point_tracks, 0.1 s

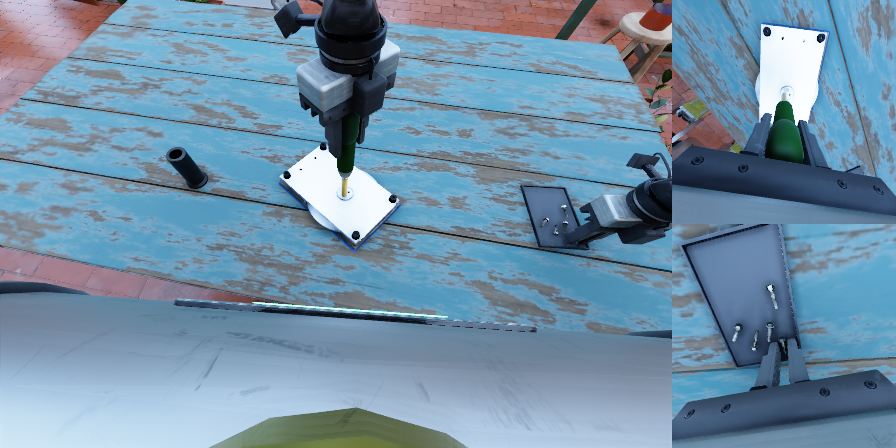R 482 27 491, 0 44 90, 100 4 -2, 12. L 16 -124 371, 1 44 90, 78 -56 27, 34. Base. Head 4 64. Camera 1228, 0 -44 -90
0: (646.5, 206.6, 0.383)
1: (569.9, 236.3, 0.491)
2: (586.2, 236.9, 0.491)
10: (348.7, 56.5, 0.264)
11: (359.3, 131.6, 0.379)
12: (331.4, 148.9, 0.364)
base: (0.000, 0.000, 0.000)
head: (0.070, 1.118)

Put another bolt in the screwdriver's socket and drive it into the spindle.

0: (645.8, 206.9, 0.384)
1: (569.5, 236.5, 0.492)
2: (585.8, 237.2, 0.492)
10: (348.0, 60.9, 0.268)
11: (350.5, 139.2, 0.378)
12: (340.4, 145.5, 0.373)
